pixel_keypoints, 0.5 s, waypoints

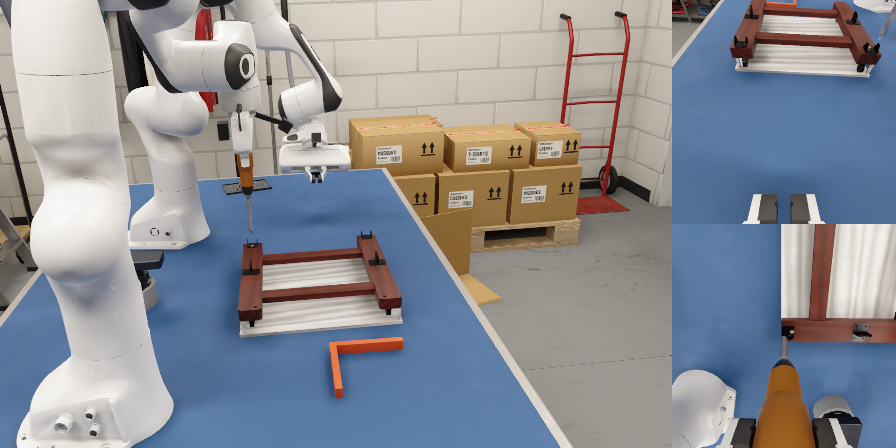R -199 -146 1299, 3 92 38, 12 37 -92, 35. L -54 -125 1629, 11 82 -56, -99 4 -13, 8. Camera 618, -3 -92 -38

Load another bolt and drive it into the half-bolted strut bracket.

R405326503410405491410409516 L463366540460423562472422563
